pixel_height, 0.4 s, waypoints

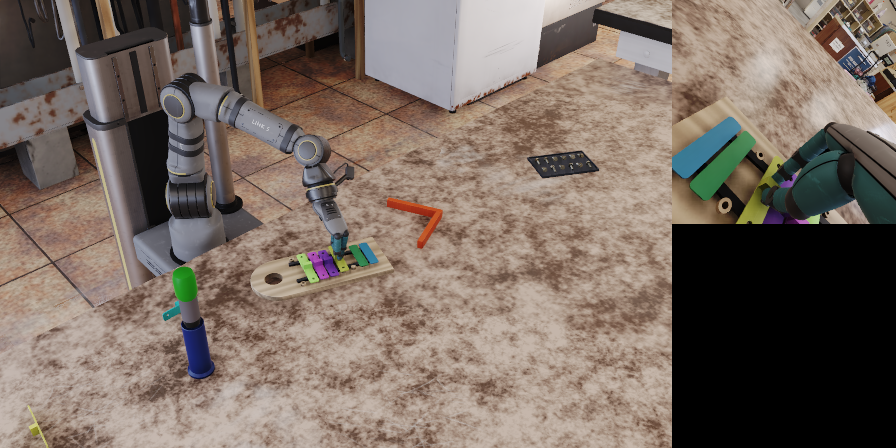R -24 928 1207, -1 100 1, 33 1 -94, 0, tips 13 30 105, 13 47 106, 5 37 58. Base. Camera 967, -2 58 82, 100 3 0

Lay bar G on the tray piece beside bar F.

R337255032500500500501t500504499i501496498m500500500
